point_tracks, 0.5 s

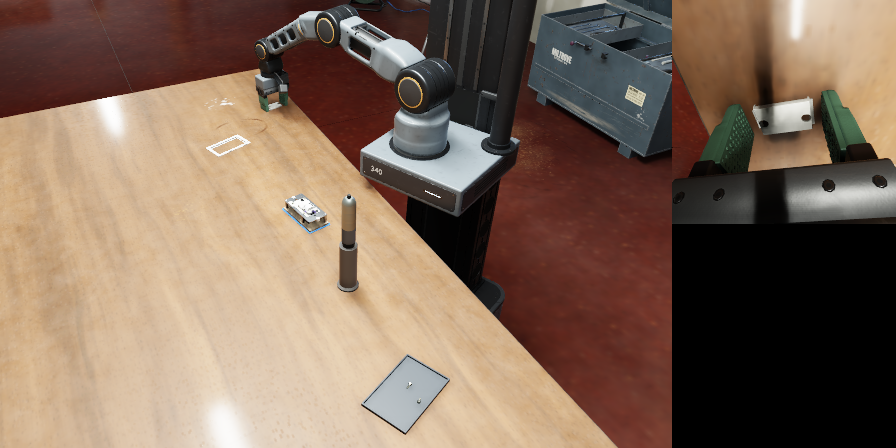R -204 -397 2017, 1 79 61, -81 37 -46, 61. Base. Camera 934, 0 -79 -61
0: (270.1, 68.2, 1.943)
1: (283.5, 99.2, 2.036)
2: (262.4, 106.1, 1.999)
base: (0.000, 0.000, 0.000)

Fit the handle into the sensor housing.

0: (269.7, 67.9, 1.941)
1: (282.8, 98.7, 2.034)
2: (262.6, 105.6, 1.998)
